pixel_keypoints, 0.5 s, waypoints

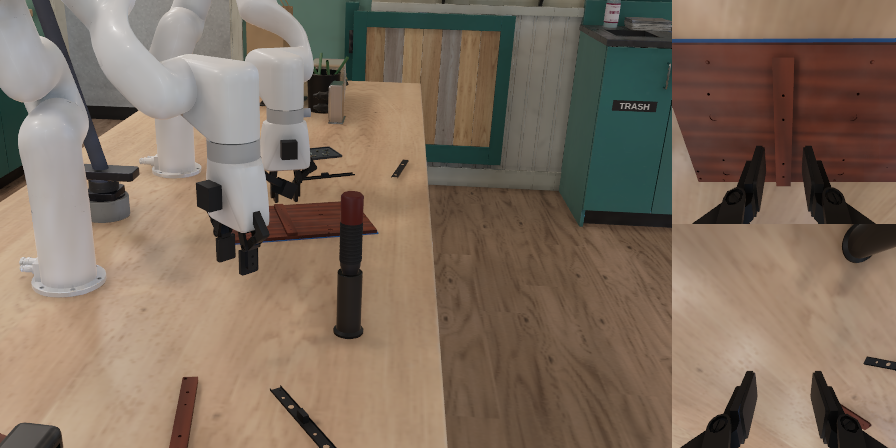R -148 43 1116, -2 93 37, 67 29 -68, 50. L -107 -73 1578, -2 93 36, 97 -7 23, 34. Camera 593, 2 -93 -37

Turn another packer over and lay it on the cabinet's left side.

R380474451388575462379608443 L449365500
